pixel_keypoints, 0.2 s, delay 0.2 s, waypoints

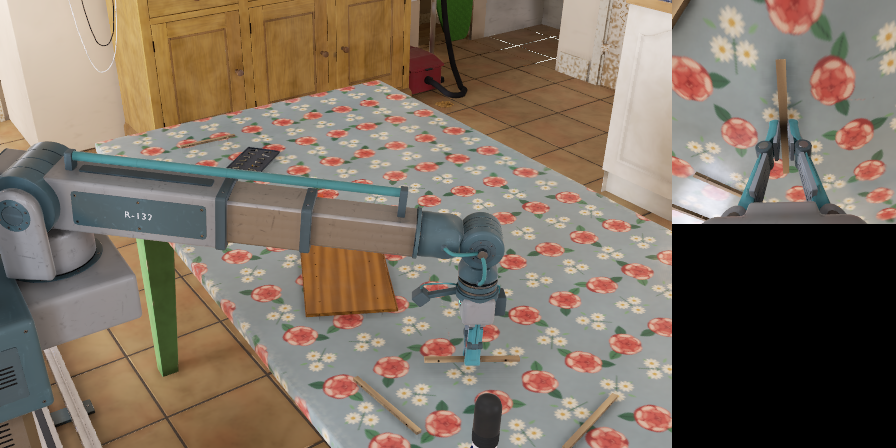R 233 223 1357, 2 87 50, 1 -50 87, 9. Base. Camera 914, -2 -87 -50

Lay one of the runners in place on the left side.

R604549545602640545601628541 B500501500
